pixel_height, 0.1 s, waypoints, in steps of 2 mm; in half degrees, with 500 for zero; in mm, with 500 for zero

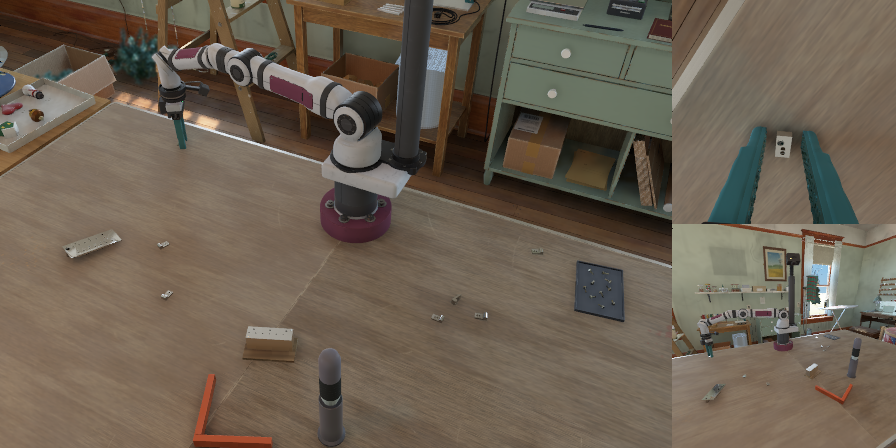R -438 946 1415, -1 100 0, 12 1 -99, 30. Camera 1718, -1 67 75, 100 1 0

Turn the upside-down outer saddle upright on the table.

R182140385499499501480
